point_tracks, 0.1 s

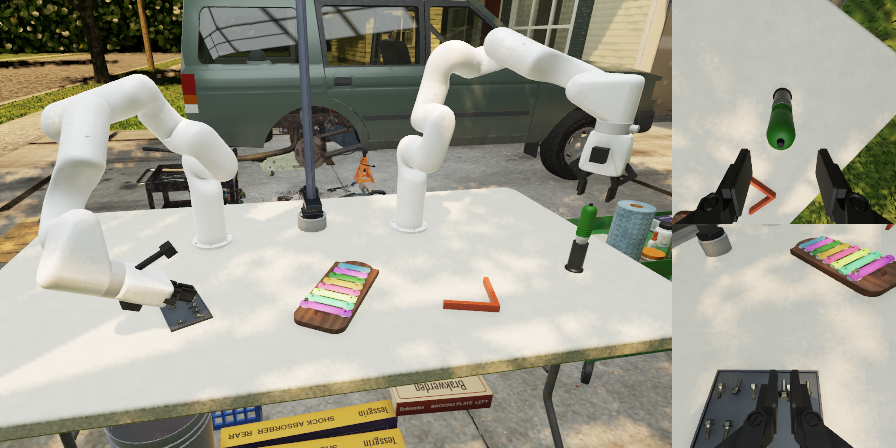R -350 156 948, 63 28 72, 59 43 -68, 11. L 674 -88 1073, 0 91 41, 64 31 -70, 60. Camera 1360, 0 -91 -41
0: (130.1, 282.1, 0.862)
1: (179.8, 287.8, 0.959)
2: (184.3, 295.0, 0.938)
10: (607.6, 143.1, 1.024)
11: (612.3, 193.0, 1.045)
12: (579.0, 185.1, 1.101)

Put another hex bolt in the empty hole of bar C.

0: (151.8, 274.7, 0.855)
1: (197.6, 287.3, 0.949)
2: (200.2, 292.7, 0.936)
10: (607.6, 143.1, 1.024)
11: (612.3, 193.1, 1.045)
12: (579.0, 185.1, 1.102)
